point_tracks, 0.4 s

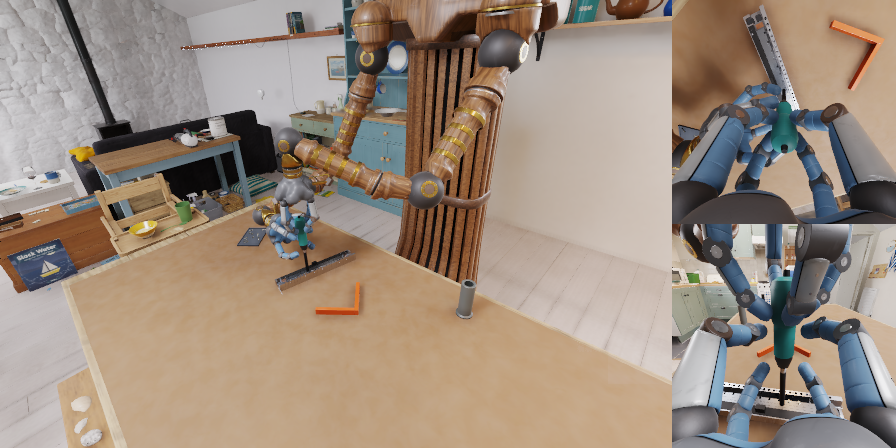R -117 61 1125, 63 33 -70, -49 87 -3, 72, tips 0 -46 179, 46 0 179, 0 46 179, -46 0 179. L -117 6 1084, 7 86 51, 83 24 -51, 30, tips 0 25 178, 24 1 178, 1 -24 178, -25 0 177. Base. Camera 737, -7 -87 -49
0: (282.6, 228.5, 1.209)
1: (307.4, 228.9, 1.126)
2: (294.1, 252.3, 1.124)
3: (0.000, -0.046, 0.179)
4: (0.046, 0.000, 0.179)
5: (0.000, 0.046, 0.179)
6: (-0.046, 0.000, 0.179)
10: (294.9, 192.0, 1.023)
11: (305.4, 226.6, 1.072)
12: (293.9, 223.0, 1.097)
13: (0.000, 0.025, 0.178)
14: (0.024, 0.001, 0.178)
15: (0.001, -0.024, 0.178)
16: (-0.025, 0.000, 0.177)
base: (0.000, 0.000, 0.000)

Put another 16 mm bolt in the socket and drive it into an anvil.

0: (276.7, 224.5, 1.236)
1: (301.0, 223.9, 1.153)
2: (287.1, 248.3, 1.151)
3: (0.000, -0.050, 0.179)
4: (0.050, 0.000, 0.179)
5: (0.000, 0.050, 0.179)
6: (-0.050, 0.000, 0.179)
10: (294.9, 191.7, 1.022)
11: (303.6, 225.8, 1.075)
12: (295.6, 223.3, 1.093)
13: (-0.001, -0.006, 0.158)
14: (-0.019, 0.000, 0.146)
15: (0.000, 0.021, 0.145)
16: (0.014, 0.001, 0.150)
